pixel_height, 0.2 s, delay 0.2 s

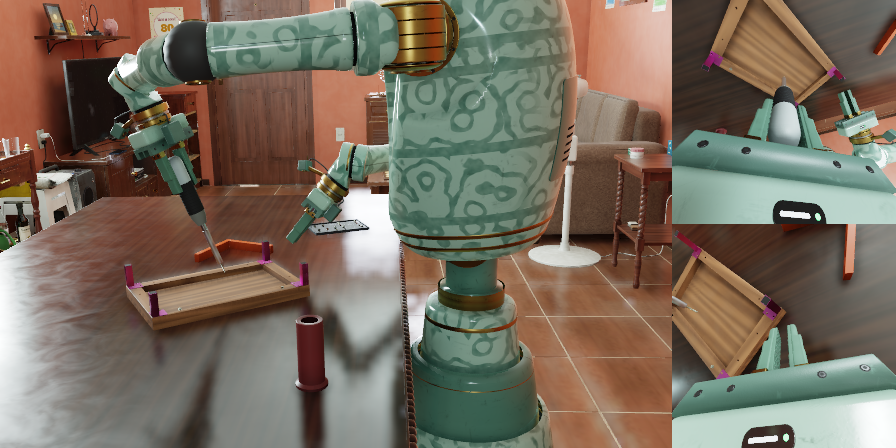R -103 408 1449, -64 77 -3, 18 19 97, 12. L -296 251 1281, 34 94 3, 51 -21 83, 32. Base. Camera 483, -1 26 97, 100 3 0

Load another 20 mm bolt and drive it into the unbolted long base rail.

R307226070489534477501 L169177241507540513490 B500500500
